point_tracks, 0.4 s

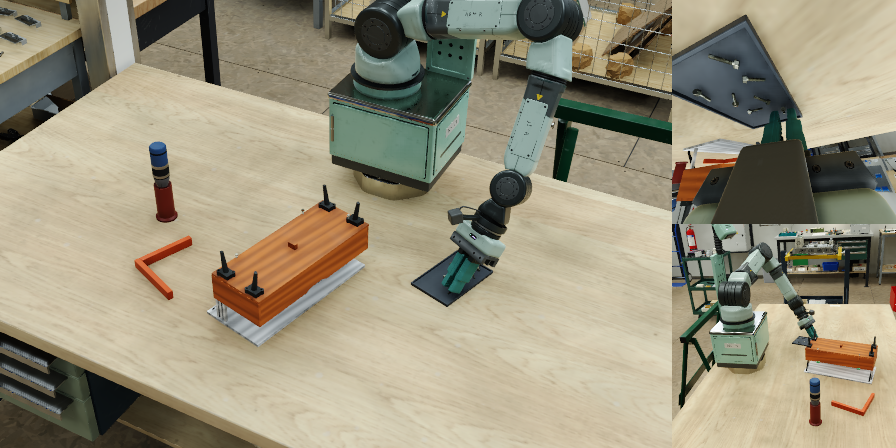R 233 119 1849, -47 85 26, 55 51 -67, 11. Camera 1239, 0 -80 -61
0: (482.8, 232.1, 1.819)
1: (447.2, 278.7, 1.860)
2: (457.0, 287.2, 1.839)

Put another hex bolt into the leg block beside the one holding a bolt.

0: (482.7, 233.6, 1.821)
1: (448.8, 281.6, 1.858)
2: (455.2, 287.1, 1.845)
